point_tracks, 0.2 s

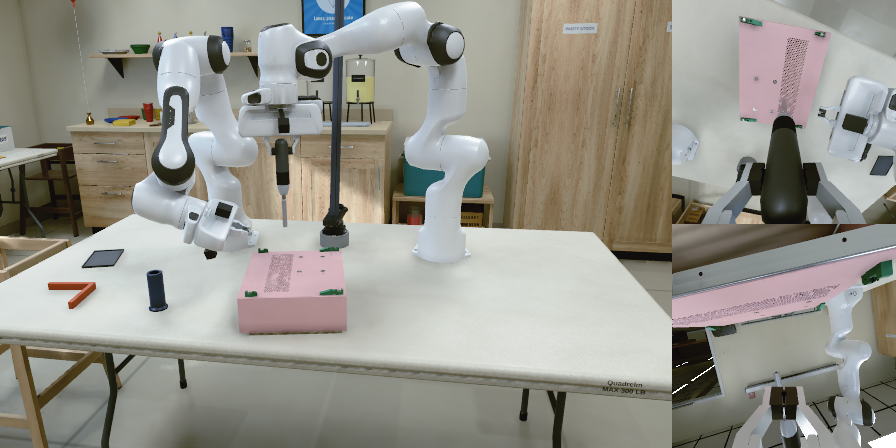R -236 19 1396, 94 30 14, 2 -47 88, 2. L -131 -179 1316, 2 96 27, -98 7 -17, 32. Camera 617, -1 -96 -29
0: (197.1, 216.1, 1.379)
1: (242.2, 232.4, 1.387)
2: (243.6, 228.3, 1.406)
10: (278.2, 97.9, 1.284)
11: (269.8, 149.3, 1.312)
12: (291.4, 148.3, 1.321)

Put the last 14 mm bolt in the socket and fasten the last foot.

0: (204.4, 223.5, 1.364)
1: (251.8, 234.0, 1.374)
2: (252.3, 230.8, 1.392)
10: (278.2, 97.5, 1.284)
11: (276.4, 148.6, 1.314)
12: (284.9, 148.2, 1.318)
